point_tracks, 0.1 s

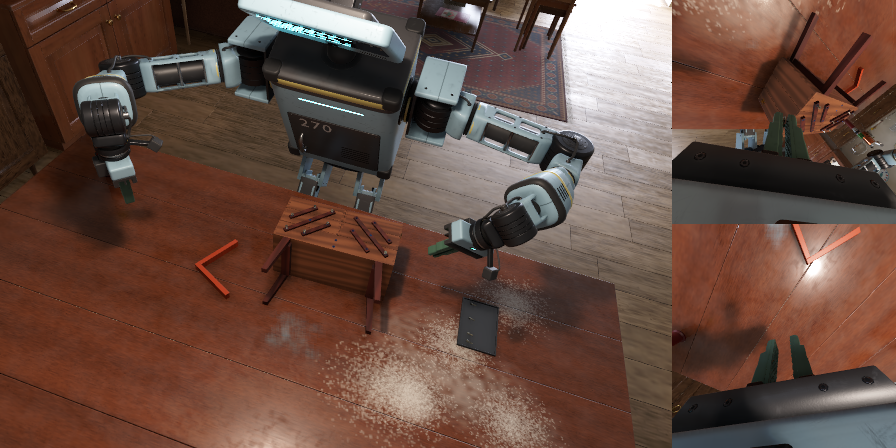R -478 -69 1082, -10 68 73, 50 67 -55, 18. L 233 64 1108, -61 30 73, -79 -33 -52, 6. Base. Camera 1019, 9 -68 -73
0: (113.7, 151.8, 0.995)
1: (124.3, 187.8, 1.093)
2: (128.6, 198.4, 1.071)
10: (476.9, 235.9, 1.020)
11: (430.6, 248.5, 1.101)
12: (438.1, 251.8, 1.114)
base: (0.000, 0.000, 0.000)

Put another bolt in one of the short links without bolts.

0: (113.7, 151.8, 0.995)
1: (124.3, 187.9, 1.093)
2: (128.6, 198.4, 1.072)
10: (461.5, 229.6, 1.010)
11: (418.2, 244.4, 1.095)
12: (424.2, 244.7, 1.107)
